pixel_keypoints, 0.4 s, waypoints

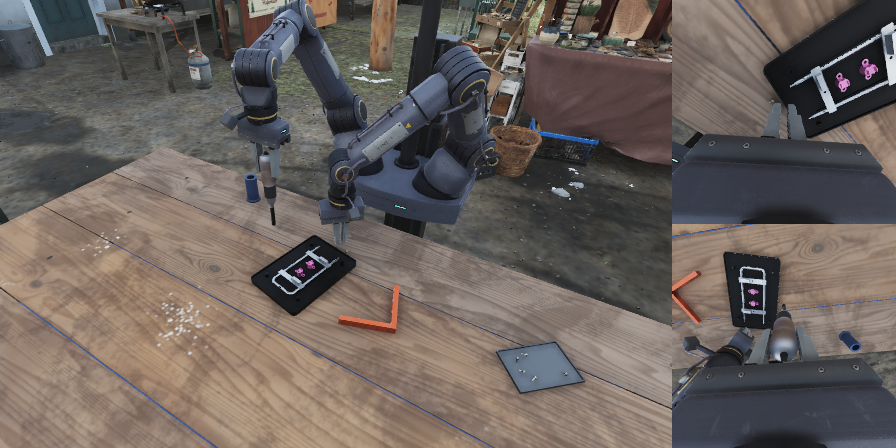R -159 -130 848, -2 78 63, -86 -33 39, 34. L 12 40 993, -2 79 62, -98 12 -18, 9. Base. Camera 1474, 2 -78 -63

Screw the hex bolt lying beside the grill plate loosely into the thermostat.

R426341499434417508428413492 L513470528504519534516524519 B500500500
